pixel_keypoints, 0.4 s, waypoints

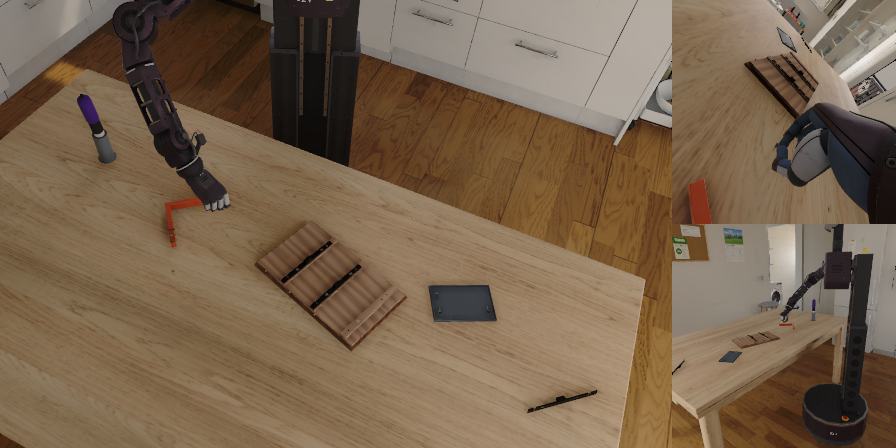R -292 -41 1465, -2 63 77, 81 46 -36, 0, tips 15 34 90, 16 44 91, 5 38 53, -9 36 47, -18 35 43. Base. Camera 1208, 6 -62 -79

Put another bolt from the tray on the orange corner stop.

R340427500349478498351485494t500503499i501496497m500500500r500500500l500500500 B500500500
